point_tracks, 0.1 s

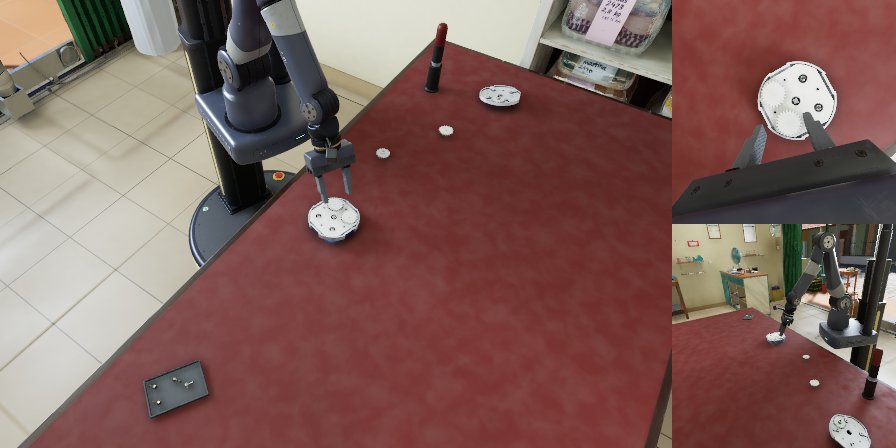R 2 -75 1206, 17 84 52, -89 36 -29, 55. Base. Camera 966, 0 -62 -78
0: (326.9, 147.5, 1.144)
1: (349.0, 187.2, 1.217)
2: (322.0, 197.5, 1.195)
base: (0.000, 0.000, 0.000)

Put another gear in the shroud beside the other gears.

0: (336.1, 137.9, 1.141)
1: (357.9, 178.0, 1.216)
2: (329.1, 188.2, 1.195)
